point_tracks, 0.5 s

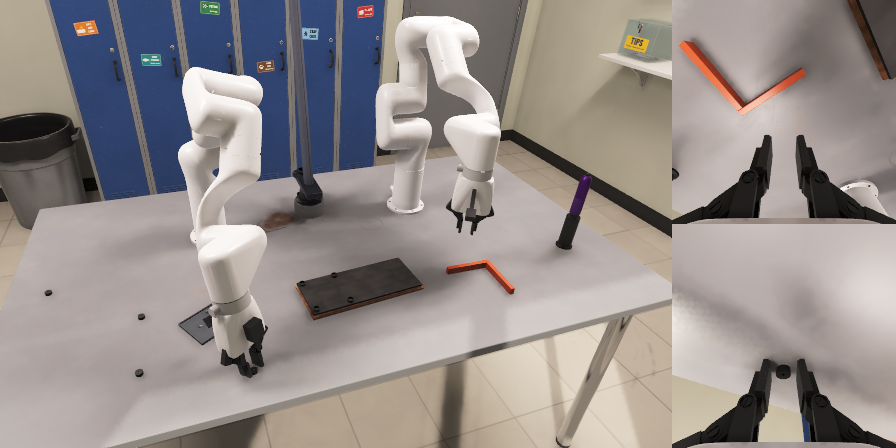R -184 294 1002, 15 89 43, 57 -43 70, 28. L 363 0 1296, -2 85 53, -96 -17 23, 26. Camera 816, 2 -84 -54
0: (235.5, 315.0, 0.950)
1: (241.3, 367.5, 0.985)
2: (256.8, 353.3, 1.018)
10: (473.8, 184.5, 1.232)
11: (457.7, 221.7, 1.301)
12: (474.6, 224.4, 1.291)

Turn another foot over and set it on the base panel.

0: (235.0, 315.3, 0.951)
1: (243.7, 365.0, 0.992)
2: (253.4, 356.1, 1.013)
